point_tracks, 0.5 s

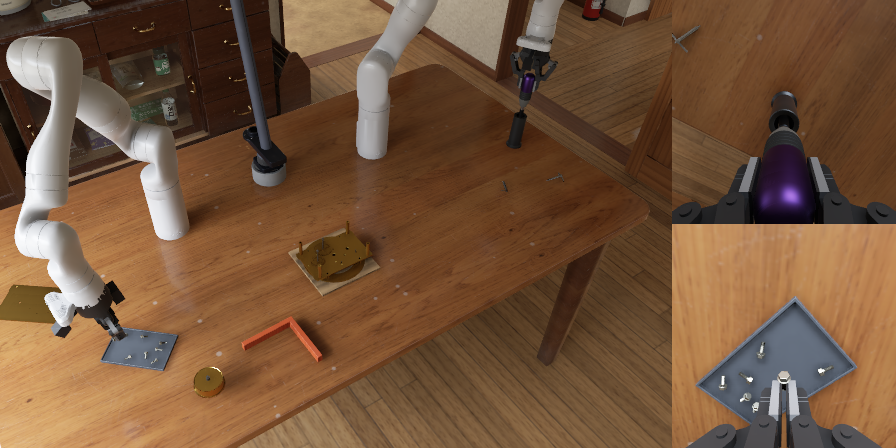R -478 232 1372, 16 66 73, -62 -51 59, 3. L 563 -416 1842, 0 72 69, -88 -32 34, 33. Camera 1194, 0 -72 -69
0: (91.2, 298.0, 1.284)
1: (117.6, 332.8, 1.366)
2: (113.3, 326.4, 1.379)
10: (536.6, 43.0, 1.759)
11: (518.7, 78.6, 1.851)
12: (536.7, 83.1, 1.832)

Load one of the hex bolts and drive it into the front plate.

0: (118.6, 290.0, 1.299)
1: (145.7, 321.1, 1.386)
2: (137.4, 320.8, 1.391)
10: (541.9, 12.9, 1.678)
11: (528.8, 53.0, 1.764)
12: (535.9, 54.6, 1.757)
